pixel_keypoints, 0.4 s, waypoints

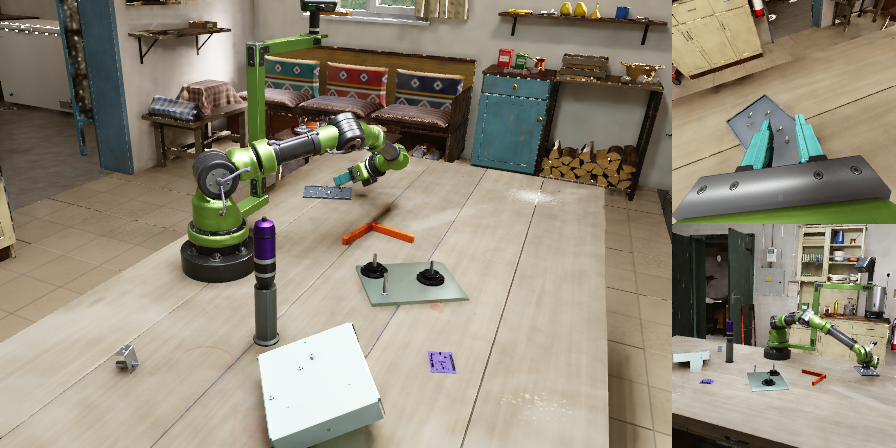R 18 -138 1666, -70 22 68, 61 -31 73, 32. Camera 1361, 4 -91 -41

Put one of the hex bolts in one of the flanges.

R534427506502445510508440501
